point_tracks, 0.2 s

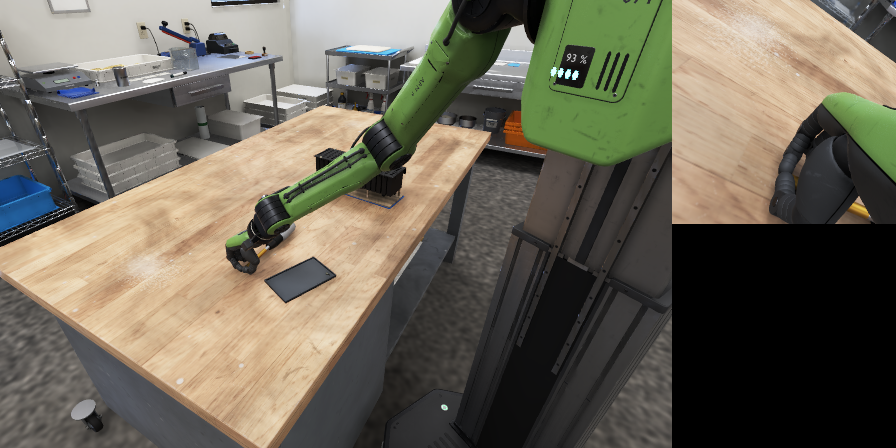R -233 120 939, -3 86 51, -82 -31 48, 0, tips 17 38 106, 20 51 108, 7 44 65, -10 42 58. Base. Camera 606, 0 -84 -54
0: (237.6, 230.4, 0.877)
1: (245.5, 272.2, 0.934)
2: (239.9, 269.3, 0.944)
3: (0.017, 0.038, 0.106)
4: (0.020, 0.051, 0.108)
5: (0.007, 0.044, 0.065)
6: (-0.010, 0.042, 0.058)
base: (0.000, 0.000, 0.000)

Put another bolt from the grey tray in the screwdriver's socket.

0: (237.4, 230.1, 0.879)
1: (245.3, 271.7, 0.936)
2: (239.7, 268.8, 0.946)
3: (0.018, 0.042, 0.104)
4: (0.019, 0.048, 0.105)
